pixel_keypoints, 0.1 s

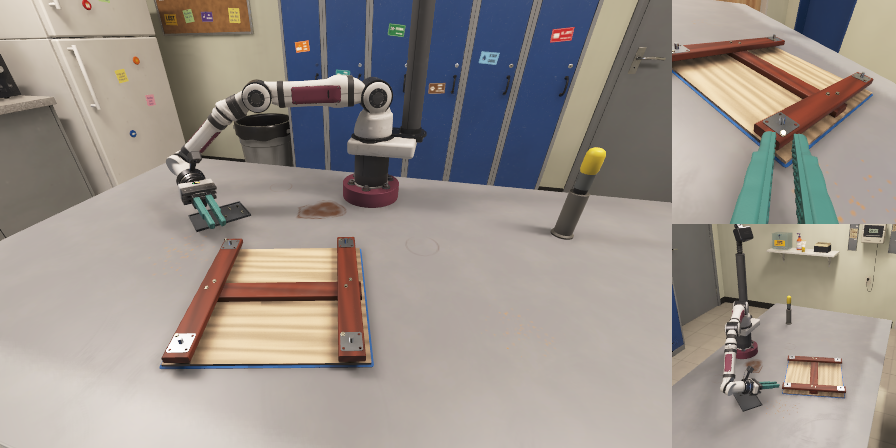R -280 -5 731, 58 65 -48, -77 26 -58, 14. Camera 434, -2 -85 -52

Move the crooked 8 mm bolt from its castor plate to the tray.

R359442471387493493373500493
